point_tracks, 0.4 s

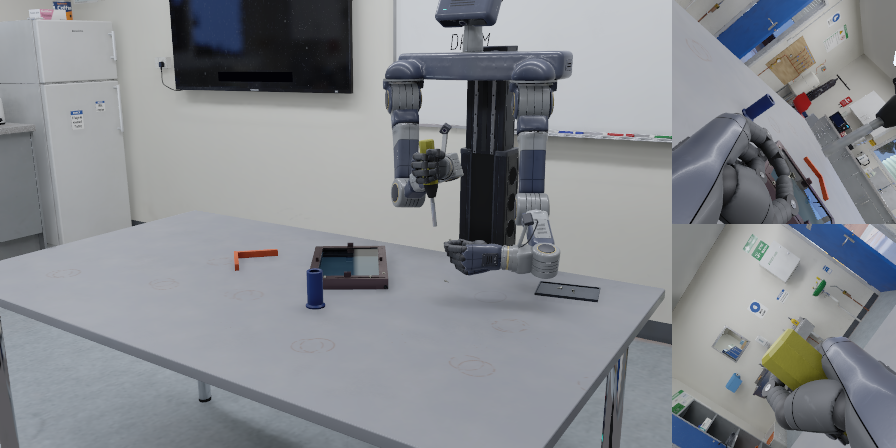R 242 -149 1641, 23 9 -97, -97 1 -23, 0, tips 36 64 102, 20 35 71, 5 34 71, -9 29 68, -21 28 66. L 279 49 1733, -65 -22 72, 76 -19 63, 0, tips 18 -39 106, 20 -52 108, 6 -45 63, -10 -43 56, -22 -42 51. Base. Camera 602, -2 -97 -24
0: (419.5, 160.2, 1.757)
1: (441.3, 160.2, 1.643)
2: (433.4, 160.1, 1.639)
3: (0.036, 0.064, 0.102)
4: (0.020, 0.035, 0.071)
5: (0.005, 0.034, 0.071)
6: (-0.009, 0.029, 0.068)
7: (-0.021, 0.028, 0.066)
10: (485.7, 254.9, 1.646)
11: (449.4, 241.7, 1.739)
12: (444.1, 243.3, 1.727)
13: (0.018, -0.039, 0.106)
14: (0.020, -0.052, 0.108)
15: (0.006, -0.045, 0.063)
16: (-0.010, -0.043, 0.056)
17: (-0.022, -0.042, 0.051)
base: (0.000, 0.000, 0.000)

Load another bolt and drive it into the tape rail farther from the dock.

0: (419.6, 159.8, 1.757)
1: (441.4, 160.1, 1.643)
2: (433.5, 160.0, 1.638)
3: (0.033, 0.074, 0.096)
4: (0.021, 0.045, 0.053)
5: (0.005, 0.046, 0.057)
6: (-0.011, 0.042, 0.051)
7: (-0.022, 0.040, 0.046)
10: (469.5, 254.4, 1.657)
11: (435.7, 234.3, 1.745)
12: (430.3, 235.6, 1.733)
13: (0.018, -0.044, 0.104)
14: (0.020, -0.048, 0.105)
16: (-0.011, -0.043, 0.056)
17: (-0.021, -0.042, 0.051)
